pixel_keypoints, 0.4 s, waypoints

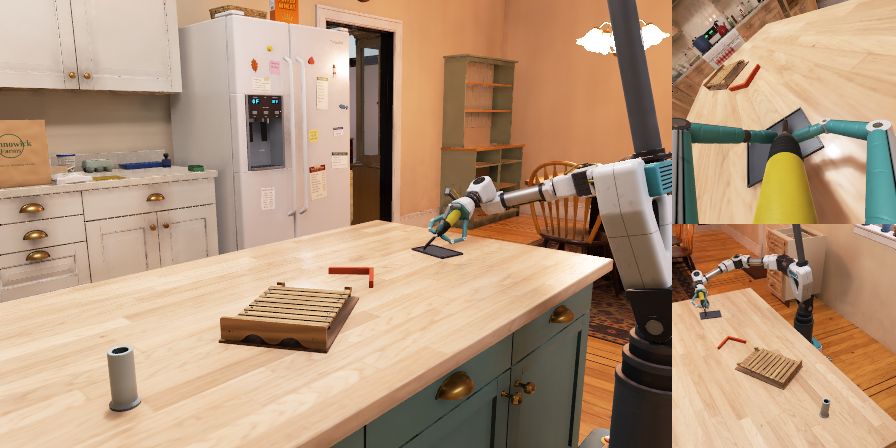R 336 46 1778, -69 60 -40, 13 66 74, 20, tips 0 -15 166, 15 10 166, -14 9 166. Base. Camera 446, -1 -98 -20

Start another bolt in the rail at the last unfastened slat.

R620483499599511502599518496t500512492i469487477m527491480 B500500500
